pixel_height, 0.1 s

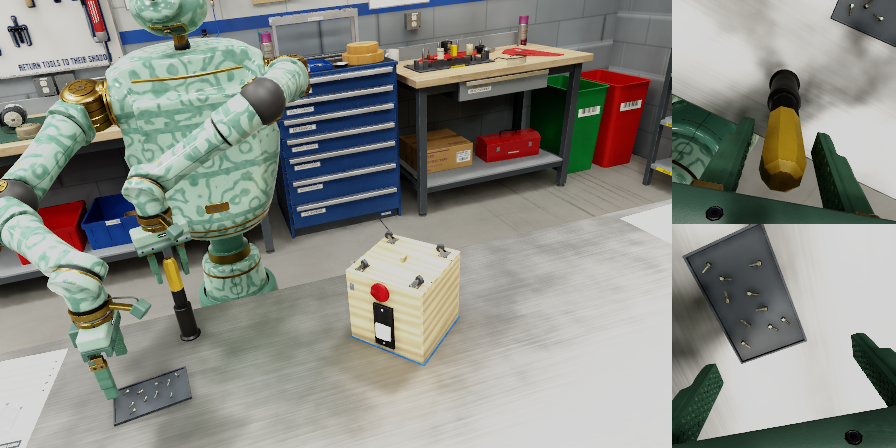R -467 614 672, 0 100 0, 25 0 -97, 105. L -414 553 897, 0 100 1, -86 1 -51, 48. Base. Camera 730, -4 46 89, 100 9 0

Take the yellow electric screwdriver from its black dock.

R115368115500500500500 L173279157499500500500 B500500500
